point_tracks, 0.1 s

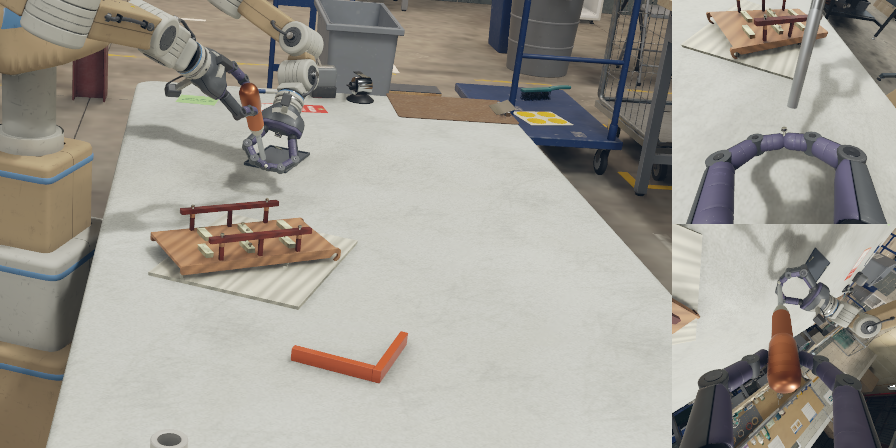R -154 -222 1957, 52 30 80, -19 -87 45, 29, tips 0 -24 145, 0 22 146. L -139 -104 2149, -26 85 -46, -95 -31 -4, 0, tips 0 7 129, 0 -6 129. Base. Camera 739, 9 -93 -36
0: (207.0, 70.0, 1.861)
1: (250.3, 109.2, 1.946)
2: (246.2, 86.6, 1.968)
3: (0.000, -0.024, 0.145)
4: (0.000, 0.022, 0.146)
10: (281.4, 120.0, 2.204)
11: (259.1, 168.0, 2.149)
12: (268.9, 171.2, 2.150)
13: (0.000, 0.007, 0.129)
14: (0.000, -0.006, 0.129)
base: (0.000, 0.000, 0.000)

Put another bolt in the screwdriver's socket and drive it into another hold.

0: (206.9, 69.8, 1.861)
1: (249.6, 105.3, 1.949)
2: (246.8, 89.7, 1.964)
3: (0.000, 0.000, 0.135)
4: (0.000, -0.012, 0.129)
10: (281.1, 119.1, 2.202)
11: (258.8, 167.1, 2.147)
12: (268.5, 170.3, 2.147)
13: (0.000, 0.003, 0.128)
14: (0.000, 0.008, 0.117)
